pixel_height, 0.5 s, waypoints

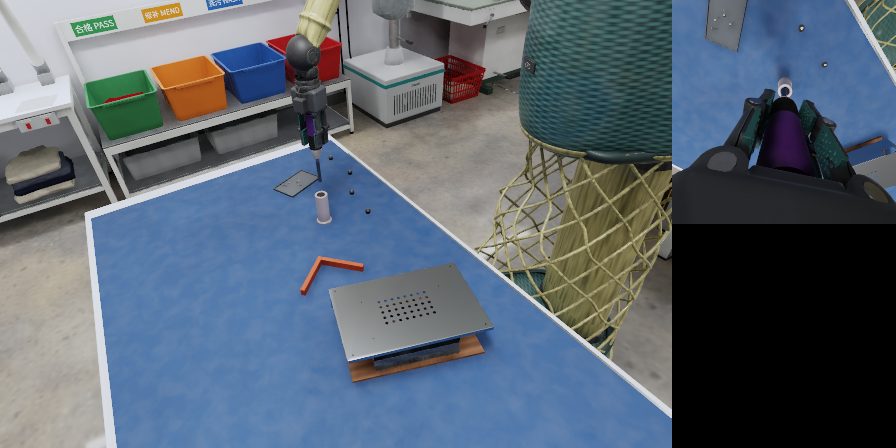R -111 551 1101, 0 100 1, 83 1 -56, 34. Base. Camera 831, -6 61 79, 100 9 0

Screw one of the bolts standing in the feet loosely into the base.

R317121267500564500490
